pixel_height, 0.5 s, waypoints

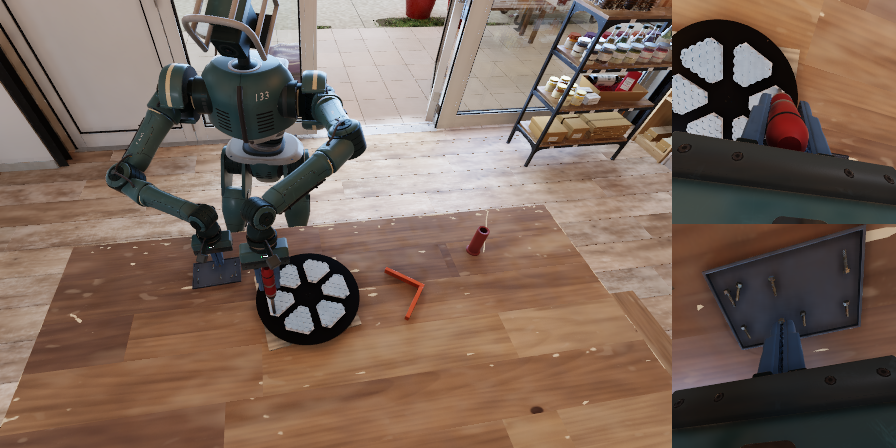R -337 956 666, 0 100 0, -98 0 -20, 2. L -138 784 481, 5 96 -26, -98 -1 -22, 30. Base. Camera 983, 3 75 66, 100 -4 0

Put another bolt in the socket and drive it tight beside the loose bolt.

R220256056502468471499 L269284194501500500470 B500500500
